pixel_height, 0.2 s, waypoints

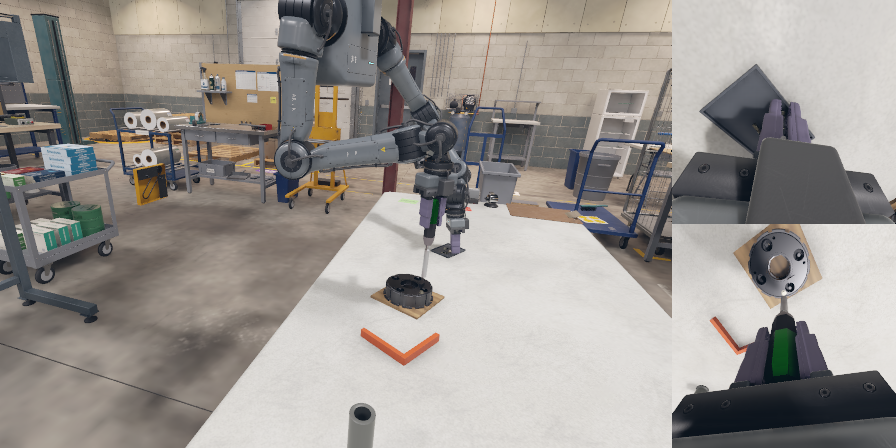R 249 300 870, 0 100 0, 89 0 46, 28. L 458 532 1236, 11 99 -12, -11 -11 -99, 9. Base. Camera 549, 1 34 94, 100 -4 0

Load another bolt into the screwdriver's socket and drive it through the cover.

R430220251500500500472 L454249017500500500492 B500500500
